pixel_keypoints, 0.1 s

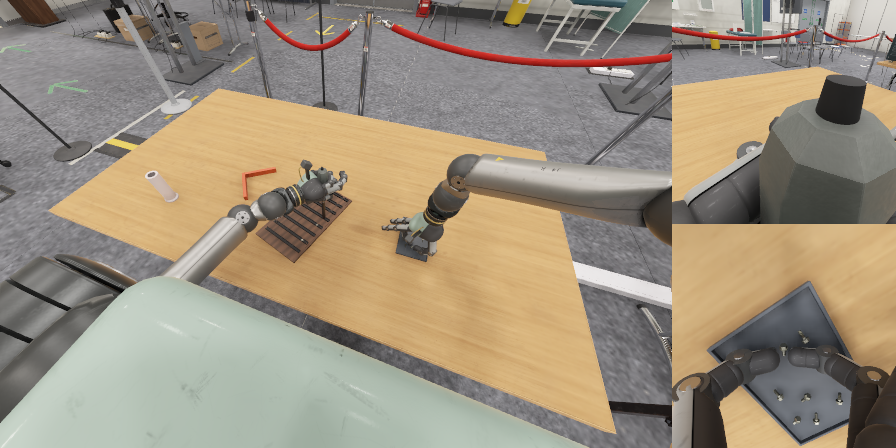R 242 73 719, -13 60 79, -67 -63 38, 6, tips 0 -13 129, 23 103 129, 0 11 131, -23 102 129. L 21 -150 684, 83 -44 34, 56 68 -47, 0, tips 0 -3 137, 23 33 50, 0 16 77, -23 33 49. Base. Head 20 55. Camera 635, 0 -57 -82

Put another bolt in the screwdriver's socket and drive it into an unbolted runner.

R591499501579538498570527503t500500501i500500500m500500500r500500500 L472453515508431511504426511t500484492i498455471m502474443r502453470 B500500500
